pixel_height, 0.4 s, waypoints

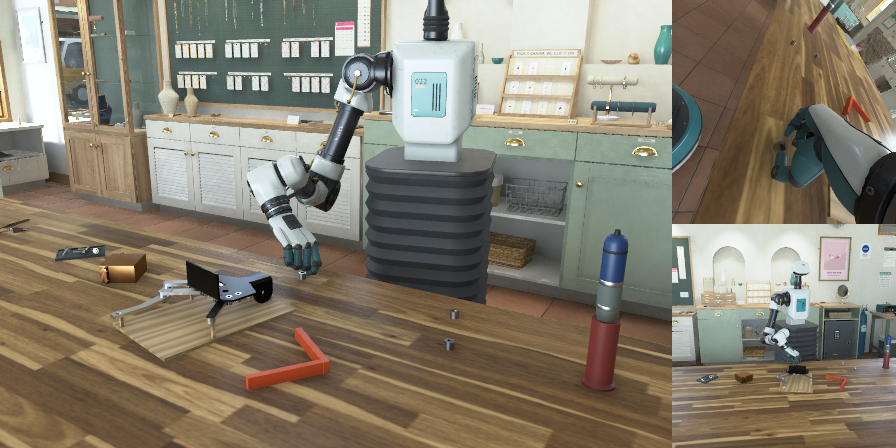R -77 462 1240, 0 100 1, 67 0 -74, 15, tips 17 26 107, 17 68 108, 6 44 74, -10 40 66, -21 39 59. Base. Camera 474, 0 27 96, 100 0 0

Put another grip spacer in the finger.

R301279000500500500501t500500500i500500500m500500499r500500500l500500500 B500500500
